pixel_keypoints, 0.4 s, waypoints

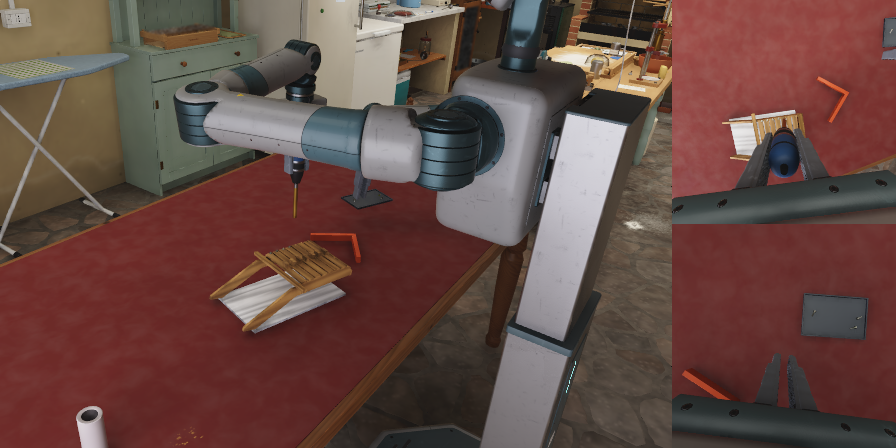R 74 -93 1818, -15 80 58, 86 -18 48, 13. L -95 -140 1422, -7 88 47, 77 -25 59, 36. Camera 1594, 6 -89 -46

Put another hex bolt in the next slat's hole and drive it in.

R539392556532445545539445536 L462340499463410492457413507
